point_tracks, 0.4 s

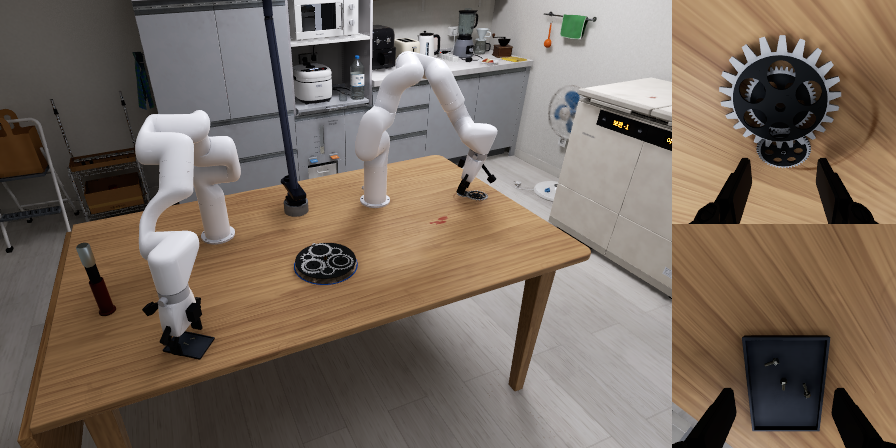R -402 306 1200, 3 86 51, 28 -50 82, 89. L 548 -162 1912, -18 77 61, -50 46 -73, 64. Camera 902, -3 -86 -52
0: (176.2, 302.6, 1.139)
1: (174.1, 351.7, 1.156)
2: (196.6, 322.9, 1.245)
10: (473.1, 161.2, 1.839)
11: (459.9, 189.2, 1.881)
12: (465.6, 181.3, 1.943)

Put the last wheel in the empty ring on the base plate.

0: (176.2, 302.6, 1.139)
1: (174.2, 351.7, 1.156)
2: (196.6, 322.9, 1.245)
10: (472.3, 163.9, 1.846)
11: (459.2, 191.6, 1.889)
12: (464.8, 183.8, 1.950)
